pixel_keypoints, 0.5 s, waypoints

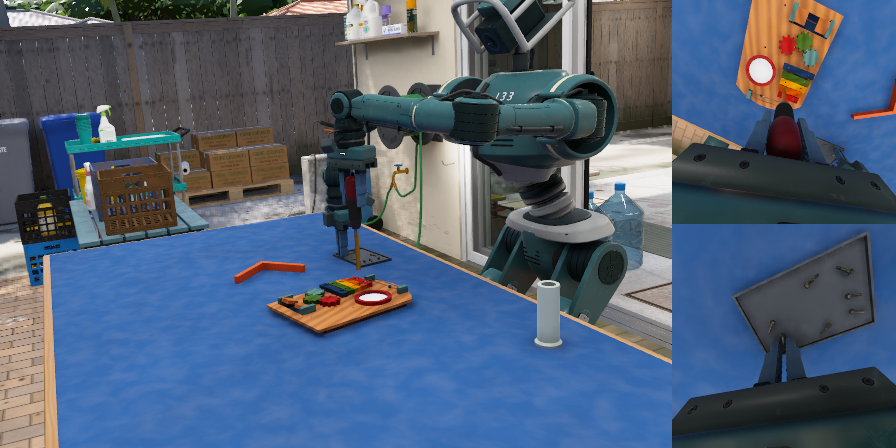R 18 74 1852, 7 97 23, 35 19 -92, 8. L 40 -52 1493, 7 97 24, -68 -12 72, 34. Base. Camera 520, -7 -97 -23

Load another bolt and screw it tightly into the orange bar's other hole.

R503476500503538502509543498 L513381500514461492521463508 B500500500
